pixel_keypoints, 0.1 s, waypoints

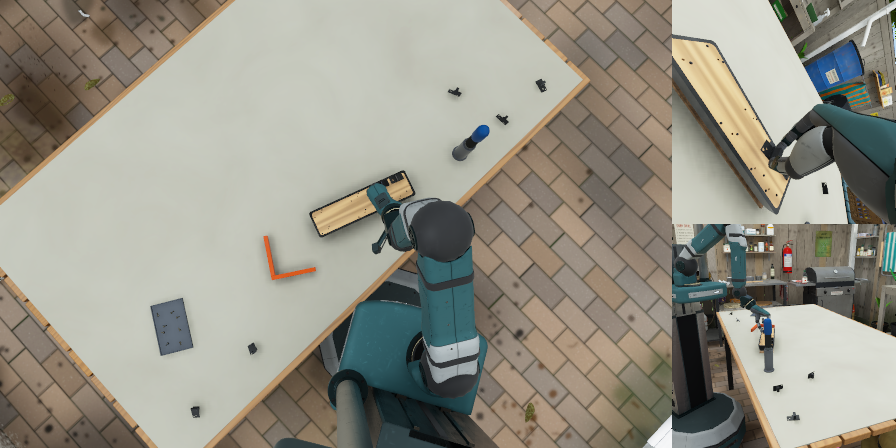R 130 -75 1306, 22 -8 97, -56 -83 6, 5, tips 15 32 125, 16 60 126, 7 45 62. Base. Camera 1386, 1 -11 -99

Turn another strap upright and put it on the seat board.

R557451512563455511561448511t501511497i502490496m500500500 B500500500
